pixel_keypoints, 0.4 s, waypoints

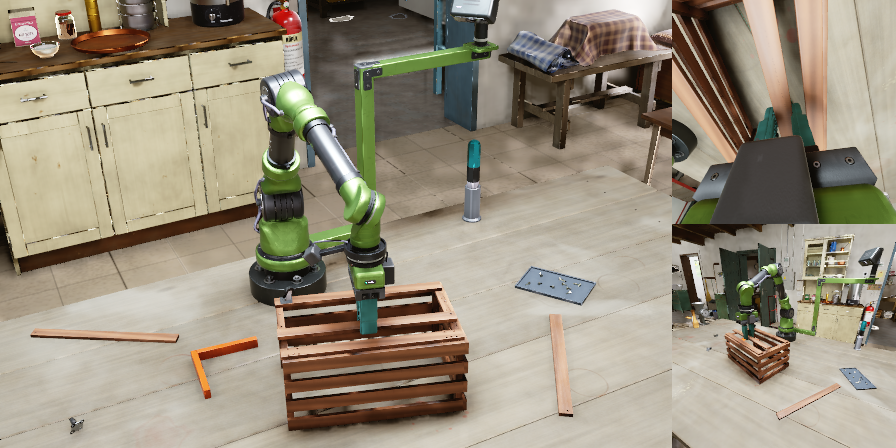R 53 167 1446, 4 89 46, 12 45 -88, 23. Camera 981, -4 -89 -46

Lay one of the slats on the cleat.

R529558502531643495533654508
